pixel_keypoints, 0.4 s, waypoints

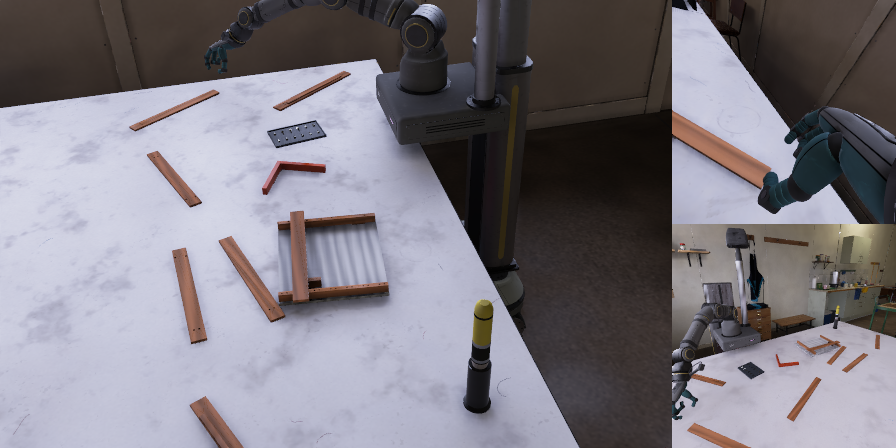R -379 -475 2313, -24 92 30, -70 -38 60, 27, tips 13 12 93, 13 67 96, 6 37 59. Base. Camera 1802, -6 -80 -59

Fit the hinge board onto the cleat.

R386217505380276504373271502t500502499i500499499m500500496 B500500500
